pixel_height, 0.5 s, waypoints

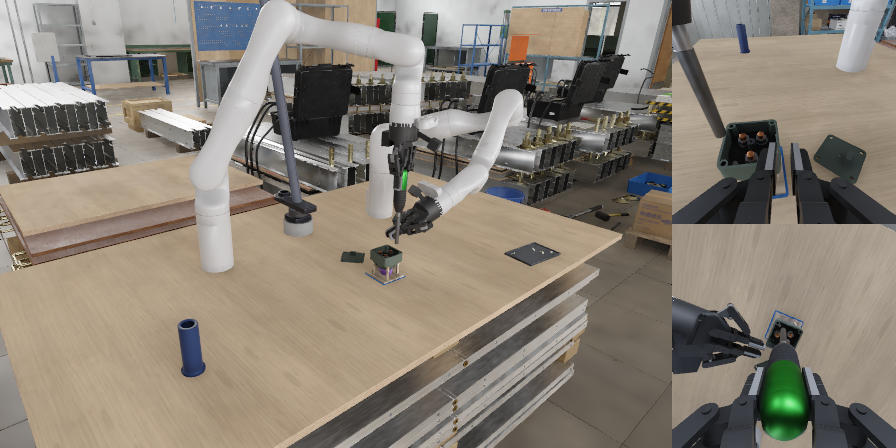R 171 360 1169, 0 100 -2, -50 -2 -86, 32. L 174 538 1241, -81 37 -46, -49 0 87, 12. Camera 645, 0 38 92, 100 -1 0

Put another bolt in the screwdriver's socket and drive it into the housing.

R395176317501500500491 L429226113538489492496
